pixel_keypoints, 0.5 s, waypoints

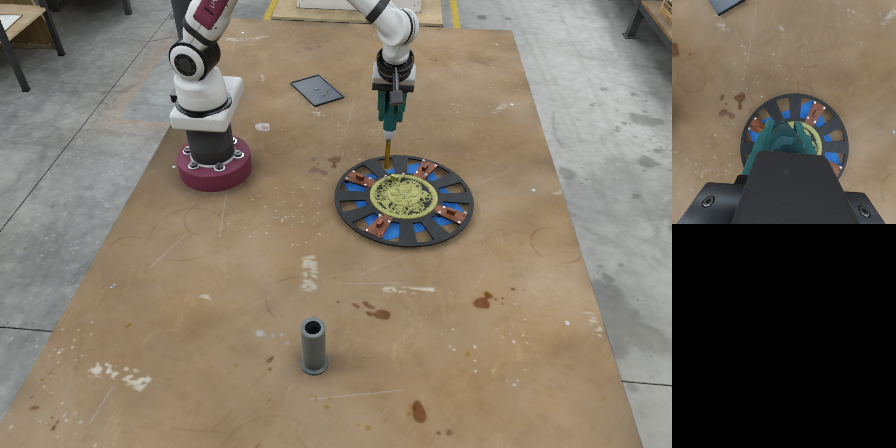R 117 -232 1159, 4 45 89, 99 8 -8, 28. Camera 1563, 0 -72 -69

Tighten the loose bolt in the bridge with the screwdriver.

R556288498548345498557346500
